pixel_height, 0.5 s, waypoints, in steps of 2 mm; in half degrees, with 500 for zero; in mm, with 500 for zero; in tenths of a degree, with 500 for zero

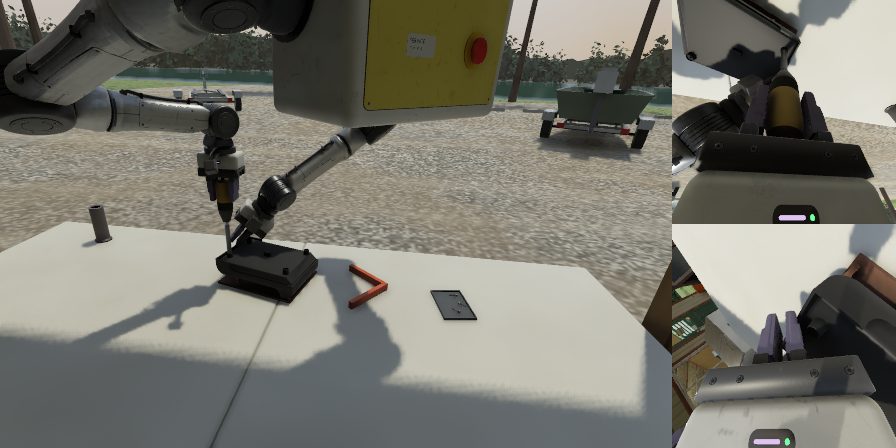R -257 440 890, -66 74 -10, 74 67 9, 9. L -260 291 824, 0 100 0, -100 0 10, 36. Base. Camera 1287, 1 40 92, 100 -3 0

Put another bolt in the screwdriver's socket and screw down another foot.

R237239421500500499501 L223194498500499500490 B500500500
